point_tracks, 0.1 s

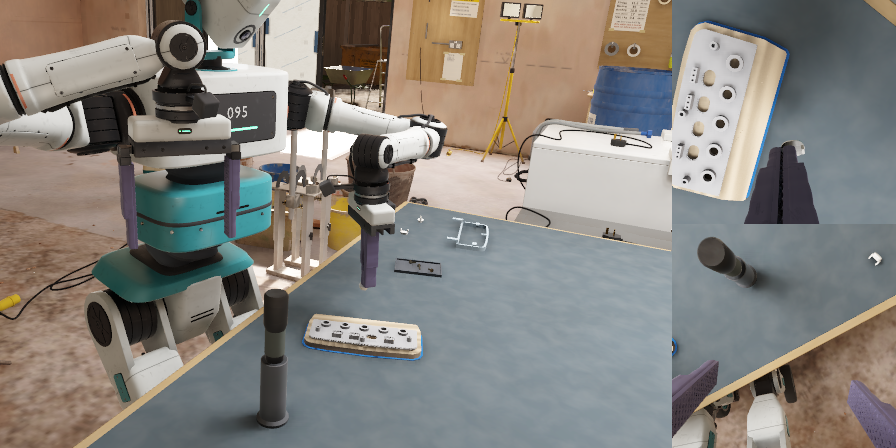R -220 13 847, -6 94 32, -88 10 -46, 128. L 65 110 1167, -1 94 35, -31 -33 89, 1. Base. Camera 566, 6 -94 -33
0: (179.9, 149.8, 0.808)
1: (231.7, 226.8, 0.881)
2: (128.2, 237.8, 0.813)
10: (369.2, 221.9, 1.125)
11: (365.8, 276.6, 1.176)
12: (369.5, 281.0, 1.158)
base: (0.000, 0.000, 0.000)

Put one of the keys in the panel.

0: (179.9, 149.8, 0.808)
1: (231.7, 226.8, 0.881)
2: (128.2, 237.9, 0.813)
10: (365.0, 224.9, 1.102)
11: (359.6, 280.3, 1.154)
12: (365.6, 284.4, 1.138)
